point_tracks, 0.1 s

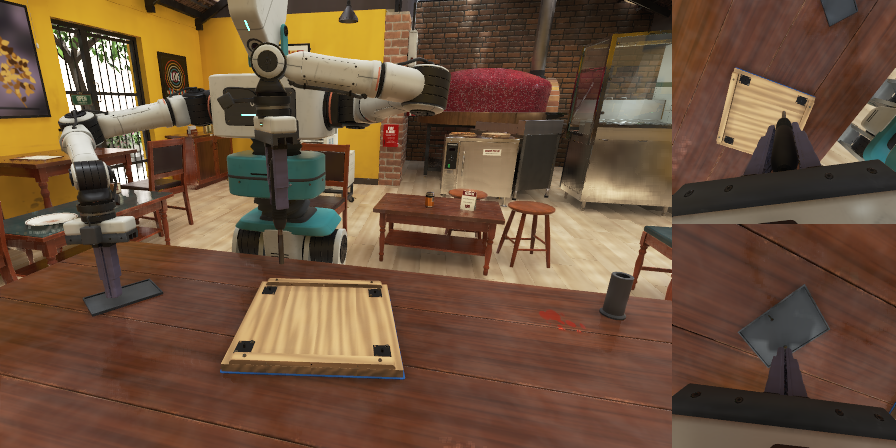R -499 151 825, 4 97 24, 100 -4 0, 2. L -116 -47 749, 2 95 32, -44 -28 86, 30. Base. Camera 440, 1 -95 -31
0: (102.4, 238.8, 0.796)
1: (107.9, 290.3, 0.825)
2: (117.5, 289.9, 0.825)
10: (274.0, 139.7, 0.711)
11: (274.4, 197.1, 0.771)
12: (281.8, 202.7, 0.728)
base: (0.000, 0.000, 0.000)

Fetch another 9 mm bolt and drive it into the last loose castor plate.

0: (109.0, 230.5, 0.784)
1: (122.4, 282.0, 0.818)
2: (130.5, 281.2, 0.815)
10: (270.7, 142.8, 0.713)
11: (273.4, 201.5, 0.759)
12: (276.3, 203.7, 0.742)
